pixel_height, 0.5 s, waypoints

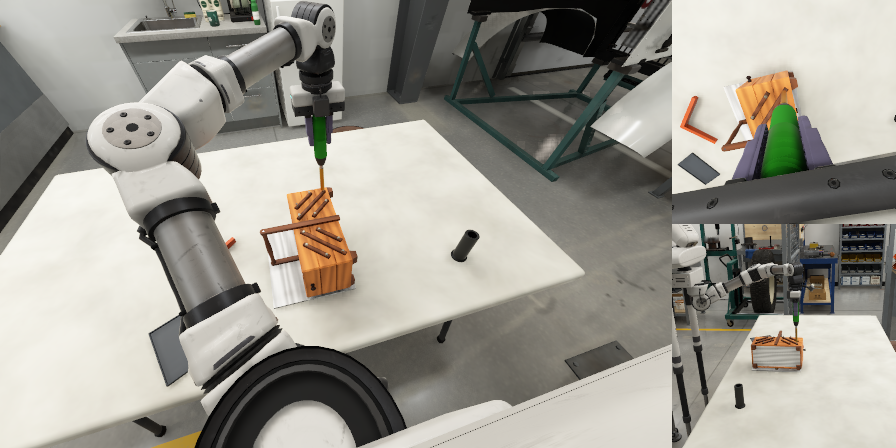R -40 337 569, 0 100 0, 97 0 25, 33. Base. Head -16 49. Camera 668, 0 76 65, 100 0 0

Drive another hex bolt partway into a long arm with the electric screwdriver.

R319140326500499500490 B500500500 E500500
